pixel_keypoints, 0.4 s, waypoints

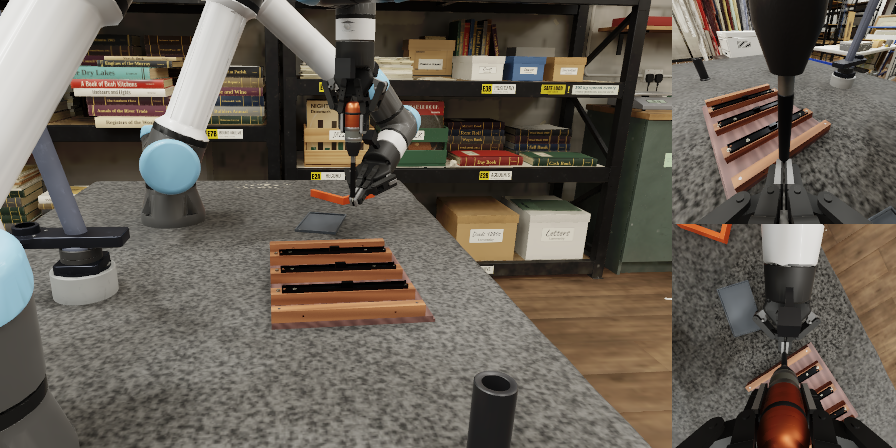R 35 -205 1047, -1 96 29, 89 14 -43, 34. L 47 -60 1113, -44 68 -59, -87 -16 46, 2. Camera 379, 1 -95 -30

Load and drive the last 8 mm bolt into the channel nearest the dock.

R518251500512345494521346507 L543405500518455499525457502
